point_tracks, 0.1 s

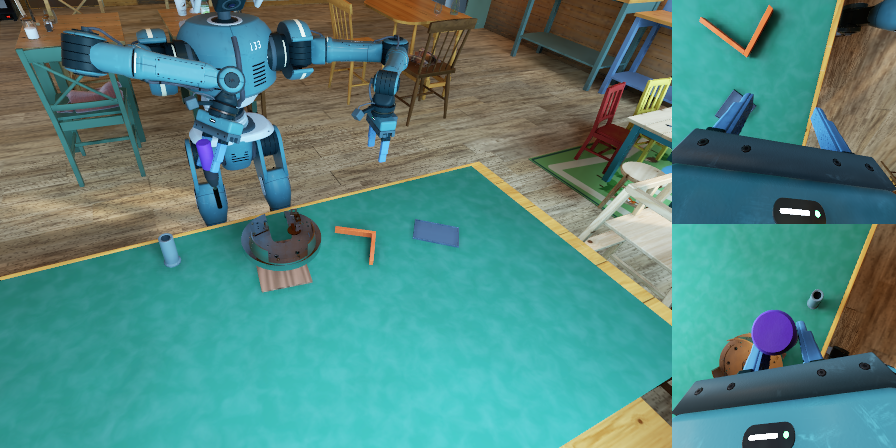R -315 -147 981, -33 92 23, -84 -40 37, 35. L 124 -225 1212, -6 75 66, -29 -64 71, 81. Base. Camera 876, 6 -75 -66
0: (220.2, 115.8, 0.953)
1: (215.4, 167.2, 0.970)
2: (199.4, 159.7, 0.991)
10: (381.0, 112.3, 1.133)
11: (369.8, 140.8, 1.248)
12: (381.8, 157.9, 1.176)
base: (0.000, 0.000, 0.000)

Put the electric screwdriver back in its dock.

0: (202.4, 122.7, 0.950)
1: (188.9, 170.3, 0.975)
2: (184.2, 166.8, 0.985)
10: (380.8, 112.1, 1.133)
11: (369.7, 140.6, 1.247)
12: (381.7, 157.7, 1.176)
